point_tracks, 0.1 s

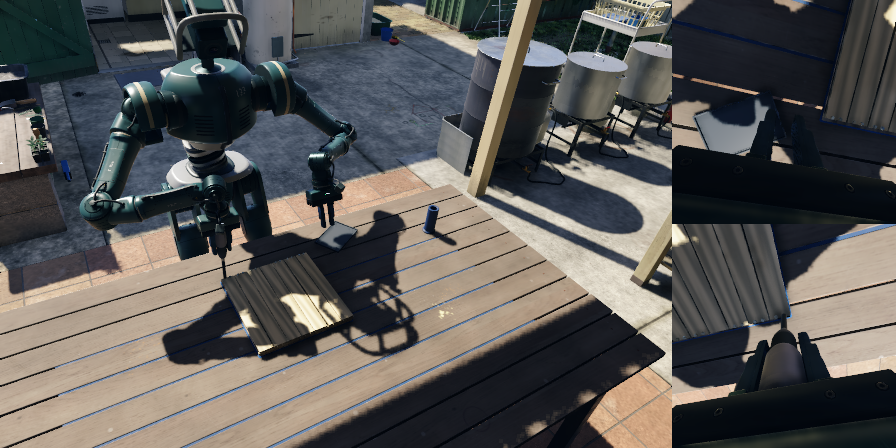R -339 72 1444, -5 80 60, -87 26 -42, 34. L -28 -4 1624, 11 93 34, -87 26 -42, 20. Base. Camera 1104, 6 -79 -61
0: (216.7, 214.4, 1.372)
1: (229.4, 244.6, 1.455)
2: (211.7, 249.7, 1.432)
10: (322.2, 187.3, 1.583)
11: (321.4, 223.3, 1.616)
12: (331.9, 220.2, 1.633)
base: (0.000, 0.000, 0.000)

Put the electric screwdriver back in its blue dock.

0: (215.8, 206.1, 1.353)
1: (227.0, 237.6, 1.435)
2: (212.4, 241.7, 1.417)
10: (322.1, 187.1, 1.583)
11: (321.2, 223.2, 1.616)
12: (331.8, 220.1, 1.632)
